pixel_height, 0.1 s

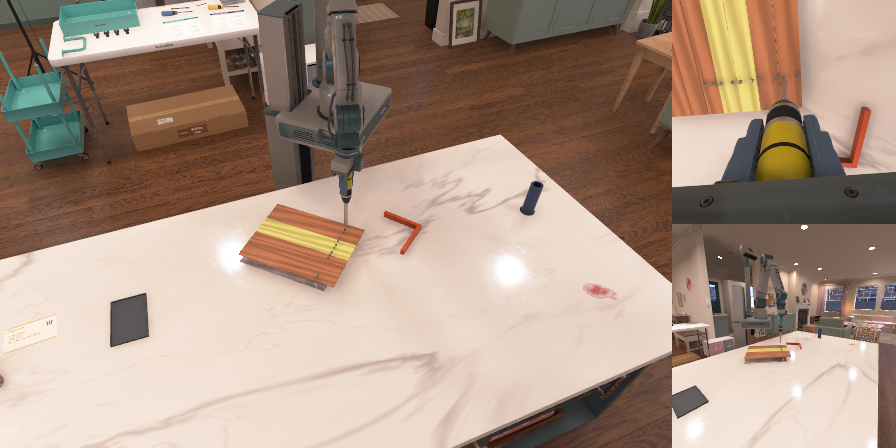R 19 828 985, -1 100 1, 40 0 92, 32. Base. Camera 1047, -1 70 71, 100 1 0

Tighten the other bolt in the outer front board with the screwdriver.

R344189206499500500490 B500500500
